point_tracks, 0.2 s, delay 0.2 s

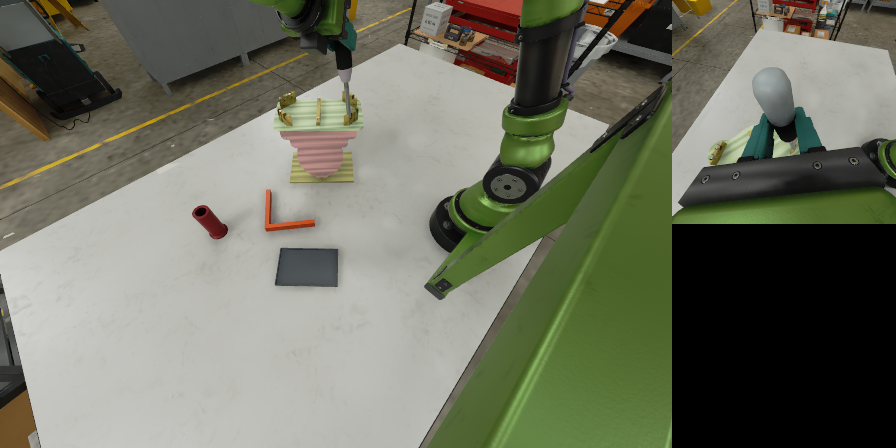R 10 -349 425, 43 -31 85, 90 26 -36, 32. Camera 1291, 0 -51 -86
0: (306.0, 7.1, 0.323)
1: (328.2, 39.8, 0.434)
2: (353.0, 38.7, 0.416)

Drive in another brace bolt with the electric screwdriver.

0: (312.3, 7.2, 0.319)
1: (334.3, 38.2, 0.428)
2: (355.0, 38.3, 0.413)
